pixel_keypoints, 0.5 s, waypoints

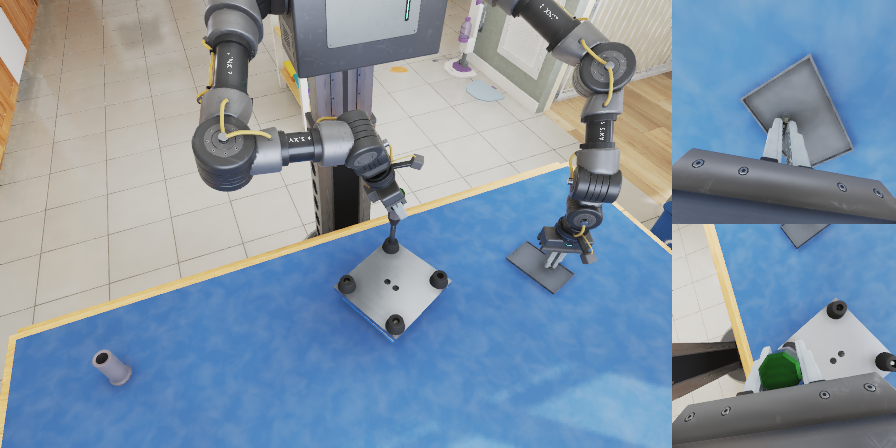R 150 -39 978, 43 50 75, 27 72 -63, 32. L 576 104 1101, 2 66 75, -99 -6 9, 7. Base. Camera 929, -2 -66 -75

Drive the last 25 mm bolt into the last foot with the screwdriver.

R544433504560472493563481514 L730514499709556499716556500 B500500500
